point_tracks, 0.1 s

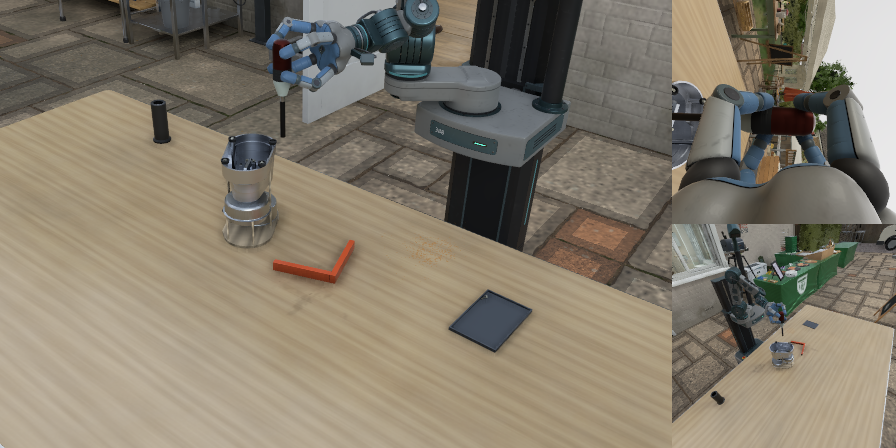R -104 -312 1399, -81 34 -48, -42 -91 6, 46, tips 0 -31 156, 30 0 156, 0 33 155, -33 0 156. Base. Camera 888, 3 -84 -54
0: (331.4, 45.2, 1.457)
1: (287.4, 74.8, 1.397)
2: (273.1, 44.1, 1.401)
3: (0.000, -0.031, 0.156)
4: (0.030, 0.000, 0.156)
5: (0.000, 0.033, 0.155)
6: (-0.033, 0.000, 0.156)
base: (0.000, 0.000, 0.000)

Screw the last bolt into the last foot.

0: (352.1, 54.6, 1.447)
1: (310.6, 82.8, 1.383)
2: (298.2, 58.9, 1.384)
3: (-0.001, -0.008, 0.144)
4: (0.005, -0.012, 0.144)
5: (-0.012, 0.008, 0.144)
6: (0.006, -0.010, 0.133)
